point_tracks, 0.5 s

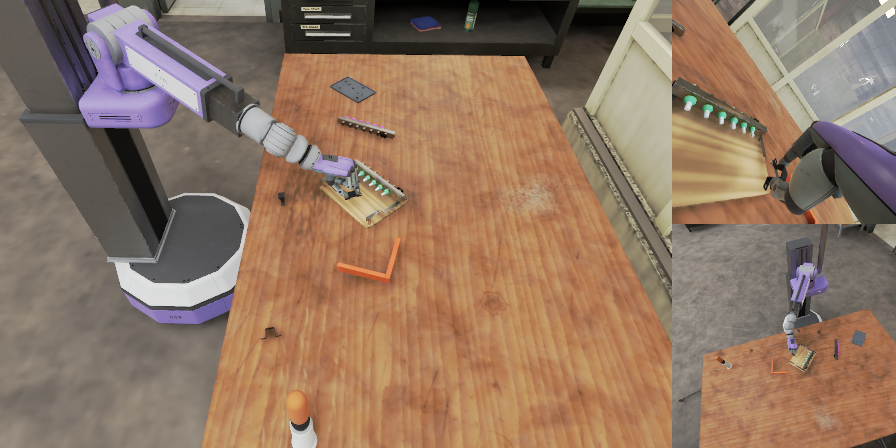R 39 -84 1155, 34 78 53, 94 -28 -19, 0, tips 15 34 121, 15 64 122, 7 33 70, -8 29 64, -17 31 56. Base. Camera 1655, 0 -66 -75
0: (334.4, 151.4, 1.092)
1: (346.1, 192.2, 1.157)
2: (353.4, 190.0, 1.153)
3: (0.015, 0.034, 0.121)
4: (0.015, 0.064, 0.122)
5: (0.007, 0.033, 0.070)
6: (-0.008, 0.029, 0.064)
7: (-0.017, 0.031, 0.056)
base: (0.000, 0.000, 0.000)

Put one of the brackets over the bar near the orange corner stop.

0: (335.5, 125.6, 1.164)
1: (348.5, 167.4, 1.213)
2: (354.8, 164.2, 1.215)
3: (0.016, 0.045, 0.117)
4: (0.017, 0.052, 0.119)
5: (0.007, 0.032, 0.070)
6: (-0.008, 0.029, 0.063)
7: (-0.016, 0.030, 0.057)
